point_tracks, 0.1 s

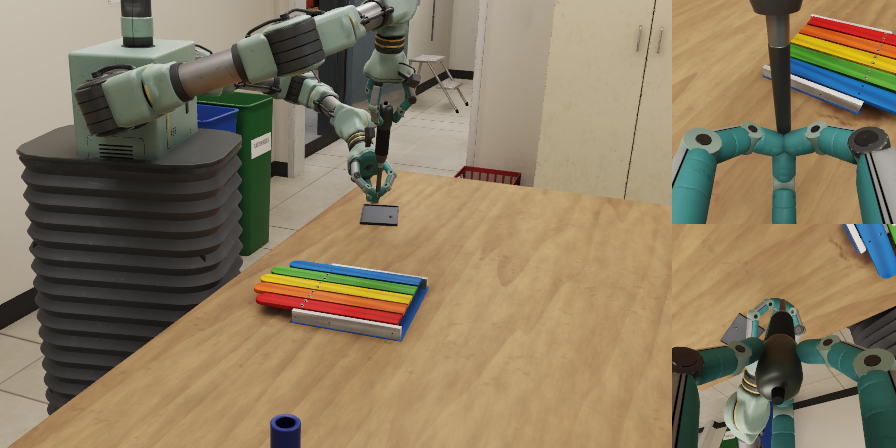R 99 -226 1631, -5 84 55, -100 -2 -6, 28, tips 0 -26 144, 18 9 143, -18 10 143. L 93 -63 1739, 21 76 -62, -80 -22 -55, 0, tips 0 7 133, 6 -4 134, -7 -4 133. Base. Camera 1421, 2 -94 -34
0: (386.8, 61.7, 1.565)
1: (393.4, 116.0, 1.632)
2: (370.7, 115.4, 1.630)
3: (0.000, -0.026, 0.144)
4: (0.018, 0.009, 0.143)
5: (-0.018, 0.010, 0.143)
10: (364.0, 157.5, 1.812)
11: (373.0, 194.1, 1.733)
12: (379.9, 196.3, 1.744)
13: (0.000, 0.007, 0.133)
14: (0.006, -0.004, 0.134)
15: (-0.007, -0.004, 0.133)
base: (0.000, 0.000, 0.000)

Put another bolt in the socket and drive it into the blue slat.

0: (387.3, 62.6, 1.562)
1: (390.5, 117.0, 1.628)
2: (374.8, 116.3, 1.627)
3: (-0.001, -0.009, 0.137)
4: (0.005, 0.001, 0.136)
5: (-0.003, -0.002, 0.134)
10: (363.9, 157.3, 1.812)
11: (372.9, 193.9, 1.732)
12: (379.8, 196.1, 1.743)
13: (0.000, 0.003, 0.130)
14: (0.000, -0.001, 0.129)
15: (-0.001, 0.000, 0.129)
